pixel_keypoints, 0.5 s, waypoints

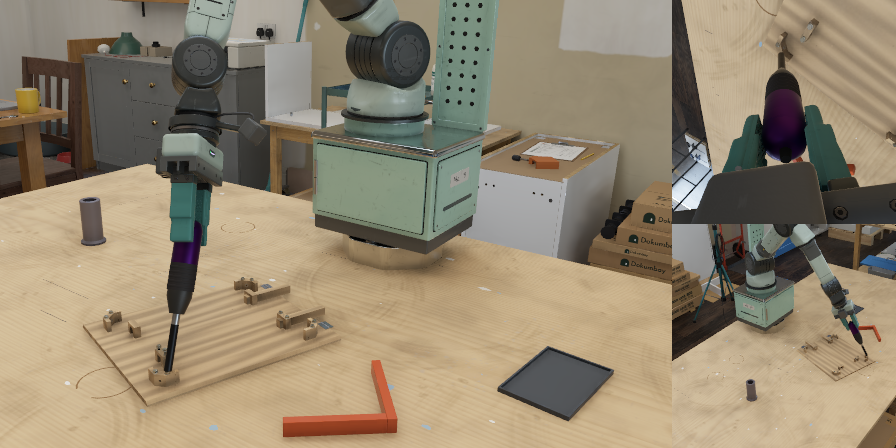R -190 14 878, -3 99 -15, 19 15 97, 34. Camera 485, 2 -95 -33

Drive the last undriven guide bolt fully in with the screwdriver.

R341340436339483479345483442
